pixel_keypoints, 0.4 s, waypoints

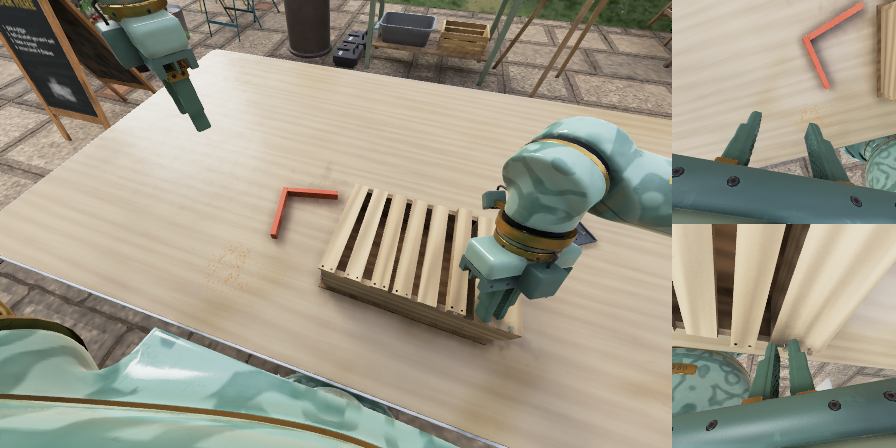R 220 122 347, 3 83 55, 99 -12 12, 11. L -215 -166 364, 0 55 83, 67 62 -41, 49. Base. Head 18 57. Camera 460, 0 -55 -84

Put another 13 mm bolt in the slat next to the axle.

R707514445655618470675613471 L302179500 B500500500
